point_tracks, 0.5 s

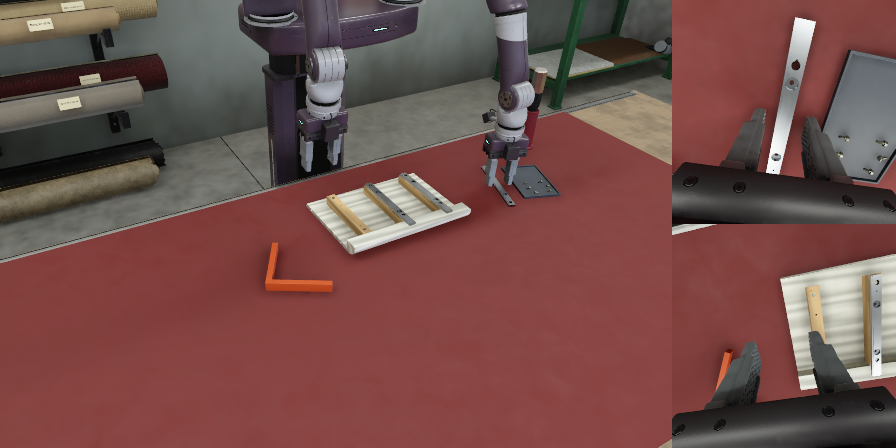R -35 -136 1255, -7 74 67, 88 -27 39, 52. L 411 -114 1482, -2 81 58, 99 -8 14, 40. Base. Camera 1543, 1 -81 -58
0: (321.9, 110.7, 1.174)
1: (303.4, 163.1, 1.240)
2: (333.4, 155.5, 1.269)
10: (506.6, 135.2, 1.412)
11: (508.9, 177.2, 1.486)
12: (486.3, 178.8, 1.478)
base: (0.000, 0.000, 0.000)

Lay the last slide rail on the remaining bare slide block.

0: (321.9, 110.7, 1.174)
1: (303.5, 163.1, 1.240)
2: (333.4, 155.5, 1.269)
10: (505.2, 139.0, 1.418)
11: (508.1, 180.7, 1.492)
12: (485.6, 182.5, 1.483)
